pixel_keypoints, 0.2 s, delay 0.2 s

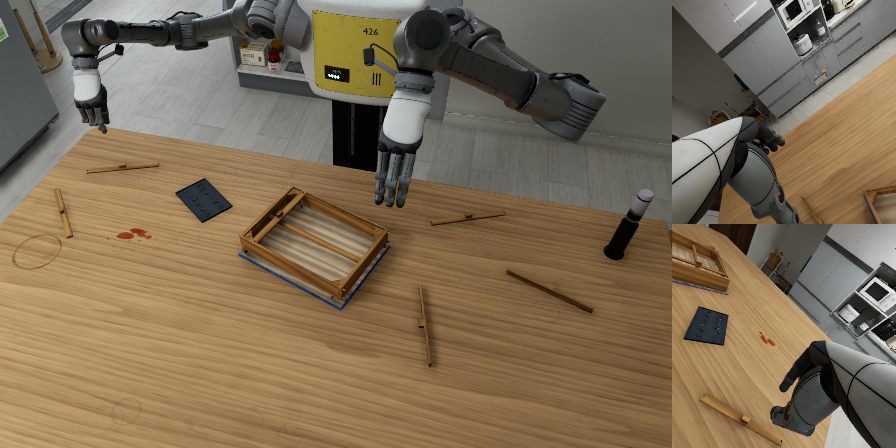R -634 -274 1490, 1 69 73, 9 72 -68, 12, tips 15 31 134, 17 71 136, 7 47 80, -11 43 71. L 97 -87 953, 1 68 73, 26 -71 66, 104, tips 9 10 133, 25 -112 135, 7 -113 135, -11 -113 131. Base. Camera 1816, -1 -68 -73

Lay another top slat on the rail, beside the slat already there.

R258305512274357510271364514t500500500i500500500m500500499r500500500 L559341500
